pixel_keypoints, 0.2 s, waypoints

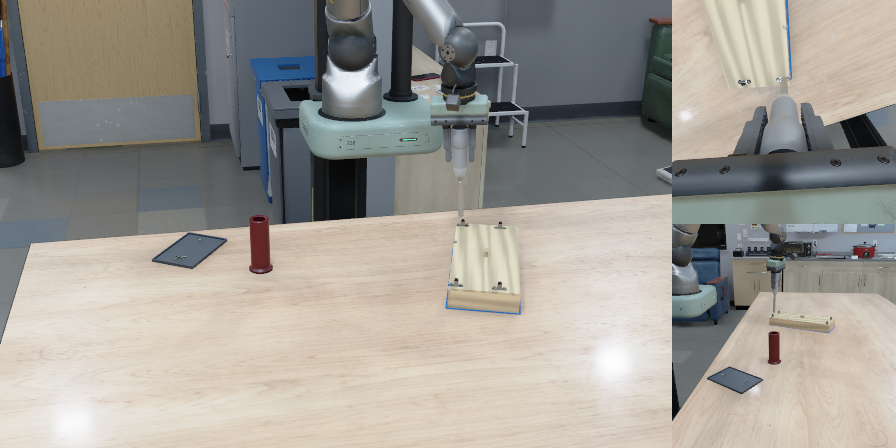R 252 -140 1766, 8 88 46, -98 -1 18, 35. Base. Camera 771, 0 -92 -39

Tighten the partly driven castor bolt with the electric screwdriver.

R639310503645396502623393500
